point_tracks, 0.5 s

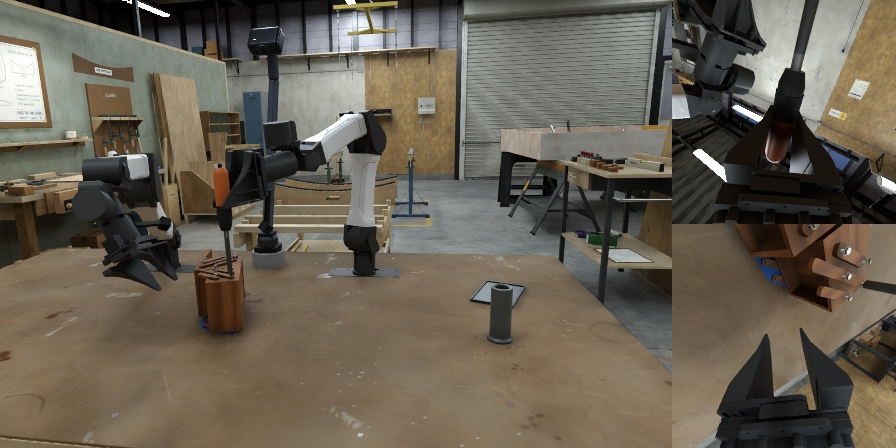R -345 114 954, 52 85 0, 84 -51 -19, 40. L -222 -39 927, -63 29 -72, 77 11 -63, 29. Camera 419, -3 -98 -21
0: (133.1, 228.8, 0.954)
1: (152.7, 286.7, 0.960)
2: (175.6, 272.1, 0.948)
10: (266.7, 189.0, 1.013)
11: (229.9, 204.3, 0.911)
12: (214.2, 202.2, 0.942)

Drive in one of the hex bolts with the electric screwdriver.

0: (133.0, 228.8, 0.954)
1: (152.7, 286.7, 0.960)
2: (175.6, 272.1, 0.948)
10: (266.8, 189.0, 1.013)
11: (228.3, 204.1, 0.914)
12: (215.8, 202.5, 0.939)
